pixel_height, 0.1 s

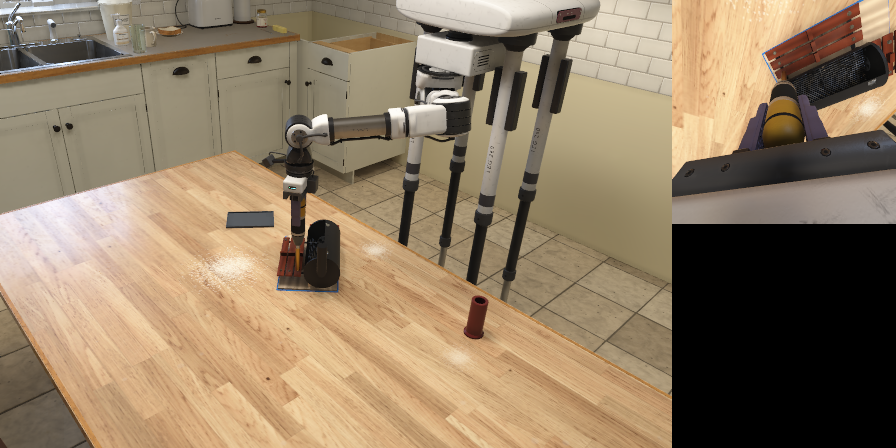R -68 686 1224, 0 100 0, 22 0 97, 36. Base. Camera 891, 2 50 87, 100 -4 0

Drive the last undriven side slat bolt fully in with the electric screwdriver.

R297217201500500500464 B500500500
